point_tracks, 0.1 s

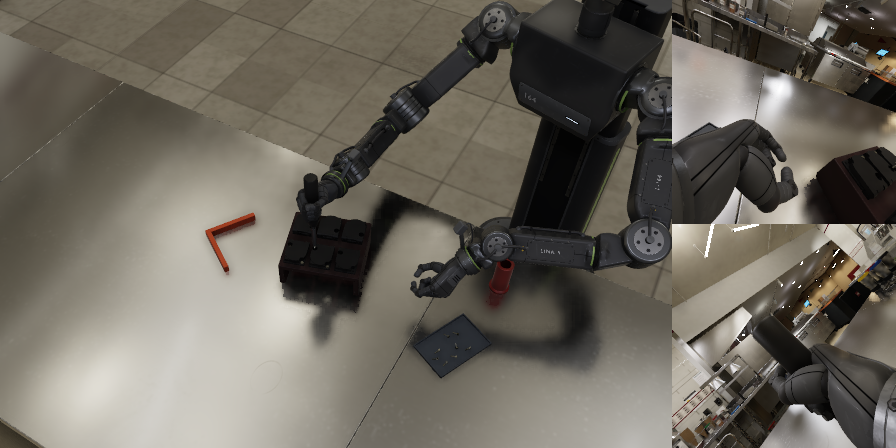R -46 -12 1405, 8 72 -69, -99 -2 -14, 0, tips 30 53 86, 17 30 59, 5 28 59, -8 25 56, -18 24 54. L 170 123 1495, -76 4 65, 32 -85 42, 2, tips 14 -29 90, 15 -50 92, 5 -37 62, -9 -33 56, -18 -33 50. Base. Camera 1326, 0 -65 -76
0: (309.7, 178.5, 1.488)
1: (317.9, 217.2, 1.406)
2: (308.3, 217.0, 1.403)
3: (0.030, 0.053, 0.086)
4: (0.017, 0.030, 0.059)
5: (0.005, 0.028, 0.059)
6: (-0.008, 0.025, 0.056)
7: (-0.018, 0.024, 0.054)
10: (459.1, 279.2, 1.417)
11: (413.1, 274.1, 1.500)
12: (410.3, 283.0, 1.490)
13: (0.014, -0.029, 0.090)
14: (0.015, -0.050, 0.092)
15: (0.005, -0.037, 0.062)
16: (-0.009, -0.033, 0.056)
17: (-0.018, -0.033, 0.050)
base: (0.000, 0.000, 0.000)

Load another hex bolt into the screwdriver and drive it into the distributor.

0: (310.2, 181.1, 1.494)
1: (318.4, 219.9, 1.413)
2: (308.9, 219.7, 1.410)
3: (0.029, 0.055, 0.085)
4: (0.018, 0.038, 0.047)
5: (0.005, 0.038, 0.047)
6: (-0.009, 0.037, 0.042)
7: (-0.019, 0.034, 0.038)
10: (459.3, 279.2, 1.417)
11: (413.1, 274.1, 1.500)
12: (410.5, 282.8, 1.491)
13: (0.014, -0.028, 0.090)
14: (0.015, -0.050, 0.091)
15: (0.005, -0.036, 0.061)
17: (-0.017, -0.033, 0.050)
